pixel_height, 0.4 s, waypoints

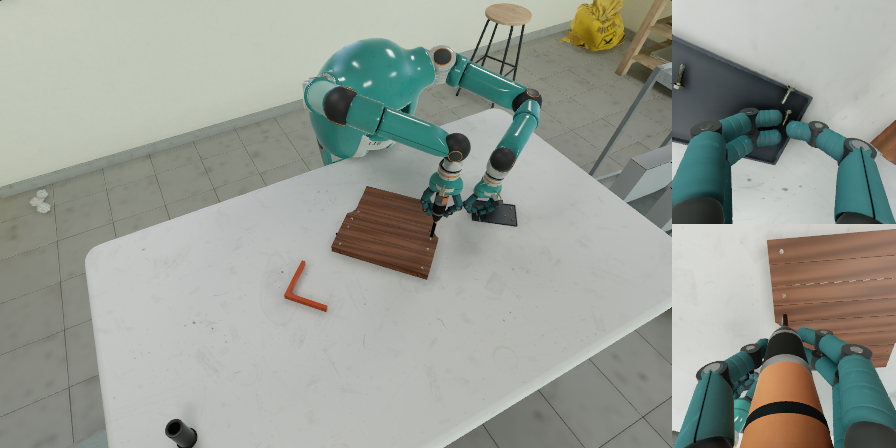R 288 895 794, 0 100 0, -93 0 37, 25, tips 0 -22 145, 12 22 146, -12 19 146. L 467 1060 933, -10 99 -3, -98 -10 -17, 4, tips 0 11 129, 12 -10 131, -12 -10 131. Base. Camera 1065, -1 77 64, 100 1 0

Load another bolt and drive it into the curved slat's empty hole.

R438210171500500500485t500515494i500488496m500490496 L474212001500500500501t500501502i500500500m500500500
